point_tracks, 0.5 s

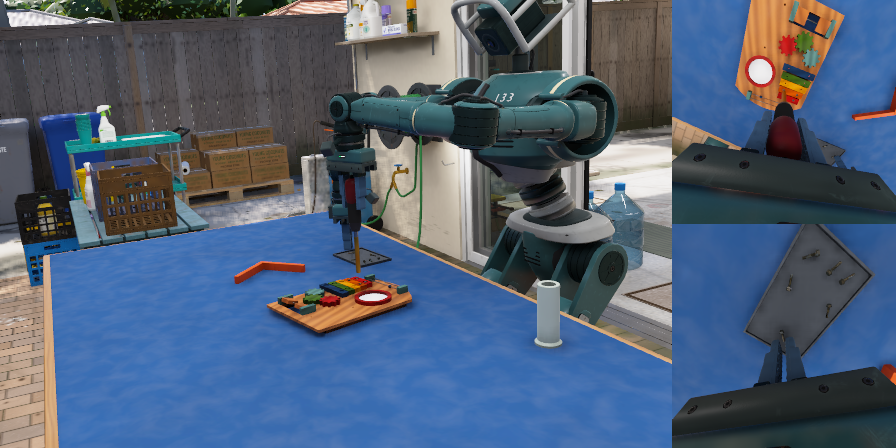R 33 56 1870, 8 97 24, -23 25 -94, 7. L 39 -46 1493, 7 97 24, -68 -12 72, 34. Base. Camera 520, -7 -97 -23
0: (343.9, 201.0, 1.841)
1: (348.2, 242.1, 1.883)
2: (346.1, 244.9, 1.857)
10: (349.0, 147.7, 1.464)
11: (344.3, 200.7, 1.512)
12: (361.5, 203.2, 1.473)
base: (0.000, 0.000, 0.000)

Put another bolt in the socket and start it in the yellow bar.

0: (345.2, 205.1, 1.844)
1: (349.4, 246.1, 1.885)
2: (347.3, 248.9, 1.859)
10: (349.0, 147.2, 1.464)
11: (349.6, 201.0, 1.500)
12: (356.0, 202.0, 1.485)
